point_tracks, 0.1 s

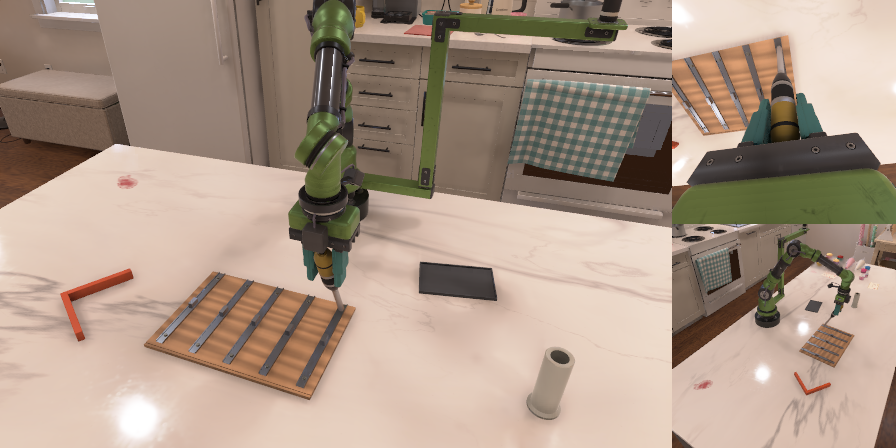R -15 77 774, 2 81 59, 94 19 -30, 35. Camera 632, -1 -84 -54
0: (322.9, 209.5, 0.703)
1: (309.7, 268.0, 0.782)
2: (341.8, 275.7, 0.766)

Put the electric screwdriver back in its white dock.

0: (323.0, 201.7, 0.700)
1: (319.8, 264.1, 0.773)
2: (331.8, 266.8, 0.767)
